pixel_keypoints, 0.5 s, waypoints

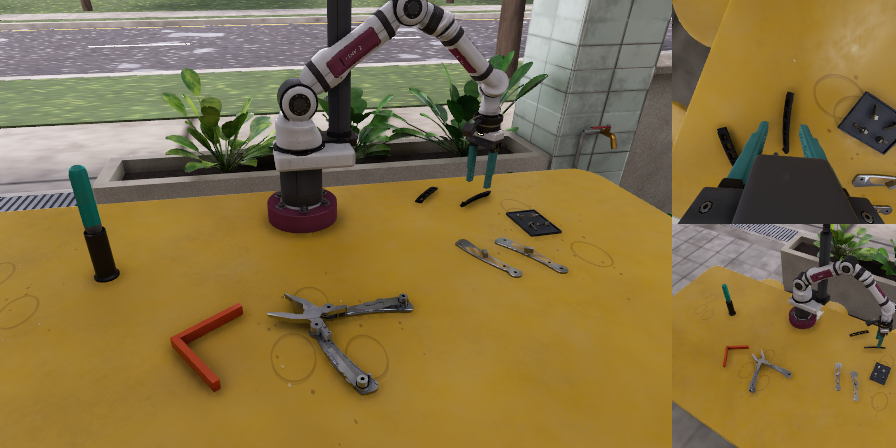R 371 -114 1230, 0 88 48, 60 38 -70, 44. Camera 548, 0 -88 -48

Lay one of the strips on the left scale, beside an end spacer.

R656388491636442496649455512
